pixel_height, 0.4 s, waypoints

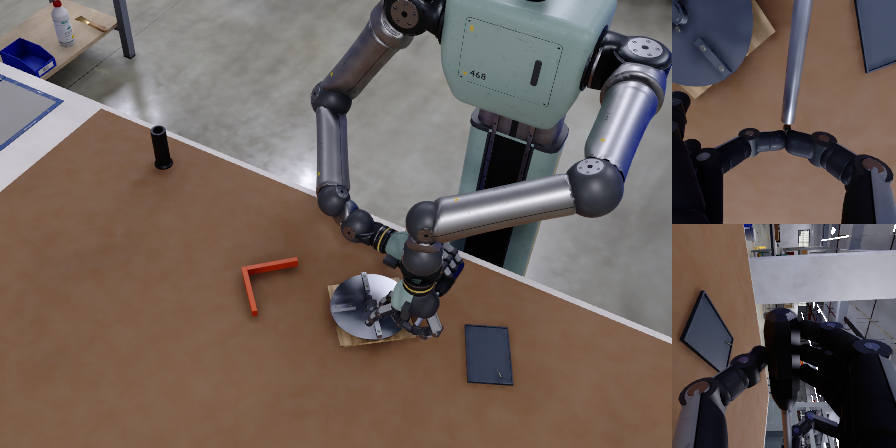R 273 1342 1123, 83 0 -56, 2 -100 3, 23, tips 0 -21 145, 23 20 146, 0 19 146, -23 18 146. L 183 1345 968, 0 100 -1, 86 -1 -51, 0, tips 0 9 129, 23 -84 142, 0 -5 131, -23 -84 142. Base. Camera 1477, 2 73 68, 100 -2 0

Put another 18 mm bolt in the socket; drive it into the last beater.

R448271135500500500485t500527487i500485495m500486495r500486494 L413327132500500500501t500497498i500500500m500504498 B500500500
